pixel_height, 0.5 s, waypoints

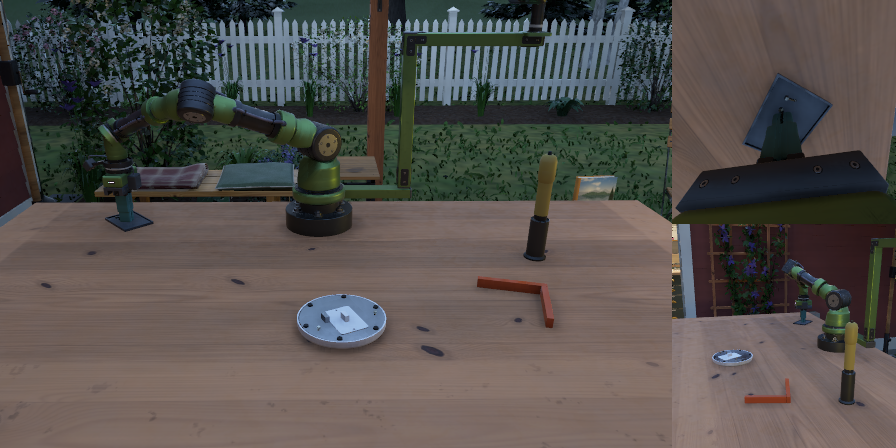R -542 524 1328, 0 100 0, 10 0 100, 2. Camera 539, 0 38 92, 100 0 0

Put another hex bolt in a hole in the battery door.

R133216016500500500503
